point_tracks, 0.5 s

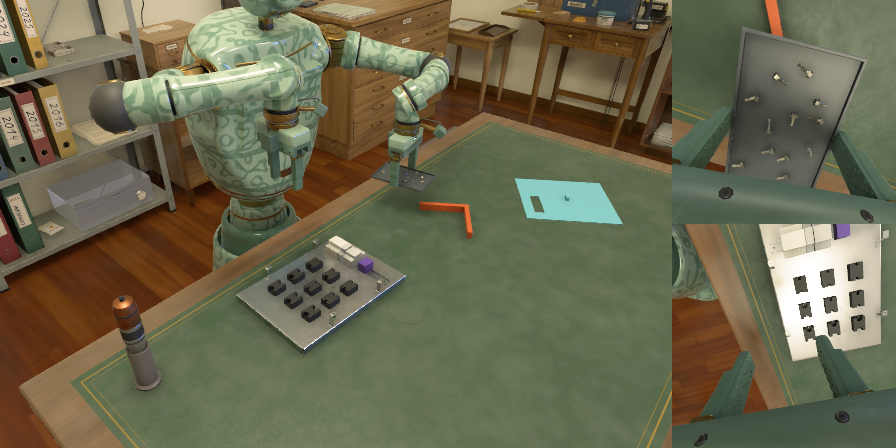R -103 -95 1066, 1 82 57, 70 40 -59, 60. L 180 -136 1379, 0 82 57, -53 49 -69, 96. Base. Camera 775, -1 -82 -57
0: (281.4, 122.7, 0.998)
1: (273.1, 170.3, 1.090)
2: (298.0, 183.8, 1.042)
10: (405.7, 130.6, 1.310)
11: (392.5, 181.3, 1.339)
12: (411.6, 163.2, 1.419)
base: (0.000, 0.000, 0.000)

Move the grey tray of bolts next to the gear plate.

0: (280.9, 122.4, 0.998)
1: (272.8, 170.1, 1.090)
2: (297.7, 183.5, 1.043)
10: (380.8, 147.4, 1.260)
11: (368.8, 199.0, 1.291)
12: (388.2, 181.1, 1.364)
